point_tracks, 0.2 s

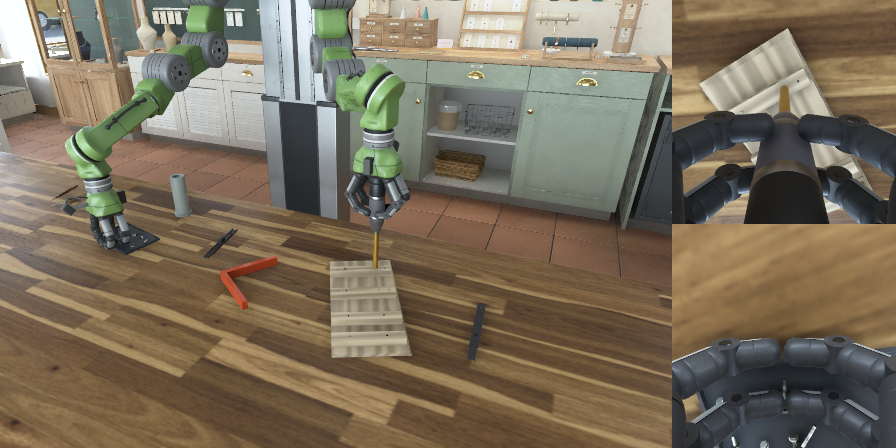R -552 56 1197, 6 93 37, -70 -23 67, 1, tips 18 -9 129, 18 8 128, -18 8 128, -18 -7 129. L 83 -19 991, 1 89 45, 86 22 -46, 12, tips 18 15 129, 18 -13 129, -18 -12 130, -18 12 130. Base. Camera 589, -1 -89 -46
0: (102.0, 200.2, 1.152)
1: (115.2, 246.7, 1.190)
2: (111.9, 244.5, 1.204)
3: (0.018, -0.009, 0.129)
4: (0.018, 0.008, 0.128)
5: (-0.018, 0.008, 0.128)
6: (-0.018, -0.007, 0.129)
10: (376.9, 158.1, 0.937)
11: (382.5, 215.2, 0.984)
12: (368.6, 212.0, 0.998)
13: (0.018, 0.015, 0.129)
14: (0.018, -0.013, 0.129)
15: (-0.018, -0.012, 0.130)
16: (-0.018, 0.012, 0.130)
base: (0.000, 0.000, 0.000)

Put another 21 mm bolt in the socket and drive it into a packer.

0: (102.1, 200.4, 1.153)
1: (115.6, 247.1, 1.189)
2: (112.0, 244.8, 1.205)
3: (0.018, -0.011, 0.130)
4: (0.018, 0.011, 0.130)
5: (-0.018, 0.011, 0.130)
6: (-0.018, -0.010, 0.131)
10: (376.7, 161.4, 0.941)
11: (379.4, 217.4, 0.991)
12: (370.7, 215.3, 1.000)
13: (0.018, 0.009, 0.127)
14: (0.021, -0.003, 0.125)
15: (-0.015, 0.000, 0.122)
16: (-0.015, 0.000, 0.124)
